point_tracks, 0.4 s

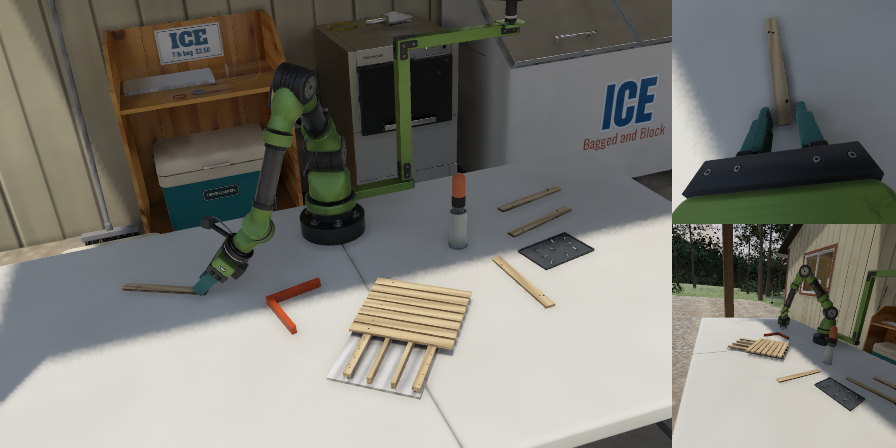R -304 136 1522, -64 59 49, 20 -50 85, 35. Camera 1622, -8 -87 -49
0: (231.8, 252.4, 1.463)
1: (198.0, 289.2, 1.499)
2: (206.8, 275.4, 1.546)

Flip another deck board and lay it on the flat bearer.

0: (232.2, 255.0, 1.467)
1: (198.5, 291.7, 1.502)
2: (207.3, 277.9, 1.549)
